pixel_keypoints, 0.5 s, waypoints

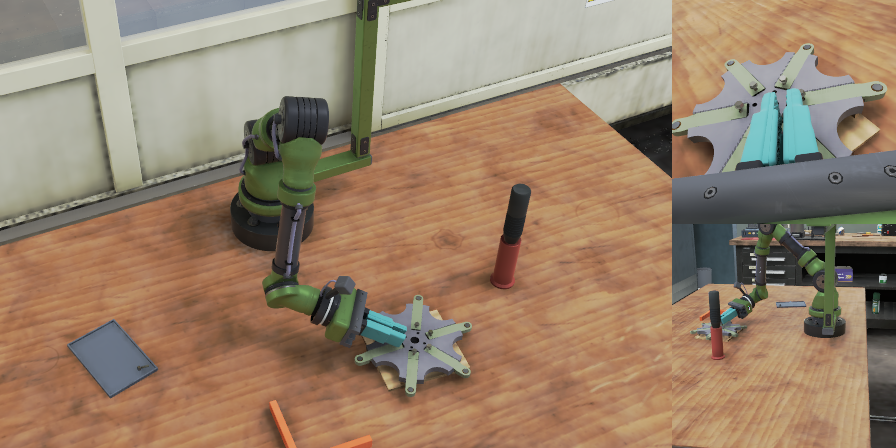R 107 195 1618, 92 37 13, -16 66 -73, 8. Camera 1290, 3 -73 -68

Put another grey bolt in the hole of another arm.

R497628501560651504558679497
